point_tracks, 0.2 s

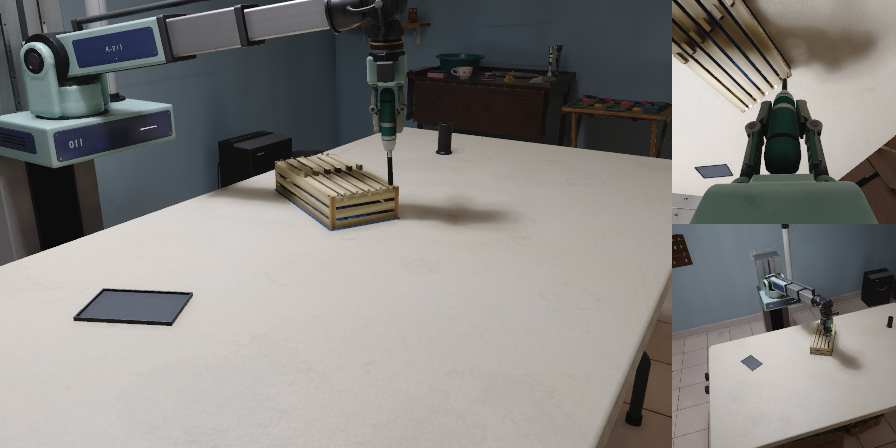R 103 -196 1242, 6 92 38, 99 1 -17, 30. Base. Camera 449, -1 -94 -35
0: (386.0, 61.3, 1.196)
1: (374.9, 123.7, 1.246)
2: (400.3, 123.3, 1.238)
base: (0.000, 0.000, 0.000)

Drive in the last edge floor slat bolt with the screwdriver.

0: (393.3, 61.8, 1.201)
1: (386.0, 123.9, 1.246)
2: (396.4, 124.2, 1.243)
